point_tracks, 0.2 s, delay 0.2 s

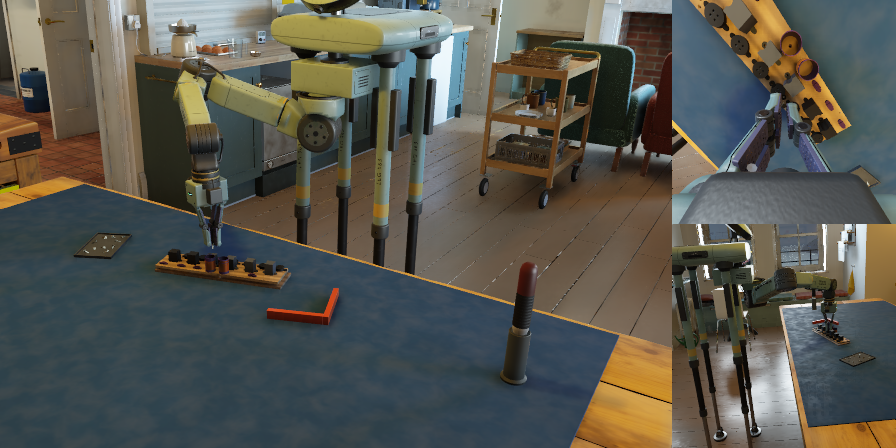R -302 34 1594, 1 93 36, -80 22 -56, 6. Base. Camera 707, 2 -93 -37
0: (206.0, 189.8, 1.552)
1: (214.8, 235.9, 1.602)
2: (205.0, 238.4, 1.587)
base: (0.000, 0.000, 0.000)

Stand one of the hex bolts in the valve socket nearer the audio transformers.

0: (206.2, 200.6, 1.562)
1: (214.3, 246.2, 1.611)
2: (205.5, 248.5, 1.599)
